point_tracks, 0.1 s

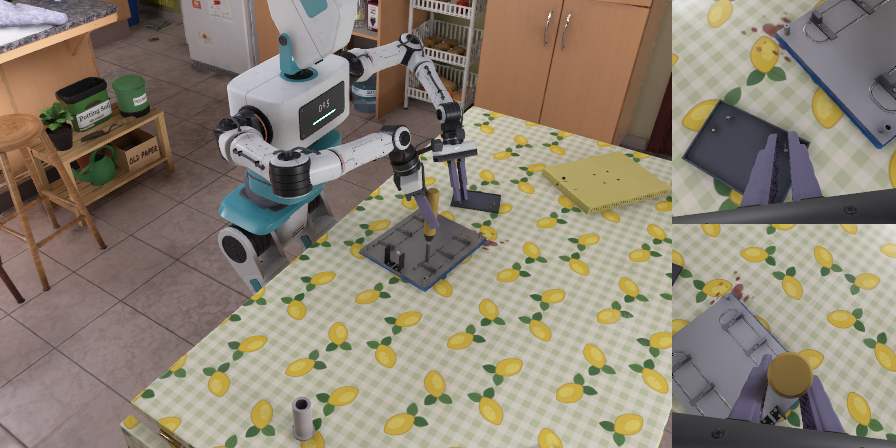R 249 -13 1612, 44 73 52, -8 61 -79, 31. L 387 -85 1950, 17 97 15, -95 20 -23, 12. Base. Camera 1153, -2 -79 -61
0: (414.9, 182.1, 1.550)
1: (431.8, 212.1, 1.632)
2: (432.6, 224.1, 1.592)
10: (454.5, 157.2, 1.932)
11: (455.1, 196.5, 1.946)
12: (464.6, 194.5, 1.953)
base: (0.000, 0.000, 0.000)

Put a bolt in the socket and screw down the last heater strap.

0: (415.0, 185.0, 1.554)
1: (432.0, 218.3, 1.624)
2: (432.3, 223.1, 1.608)
10: (454.5, 157.1, 1.932)
11: (455.0, 196.4, 1.946)
12: (464.5, 194.4, 1.953)
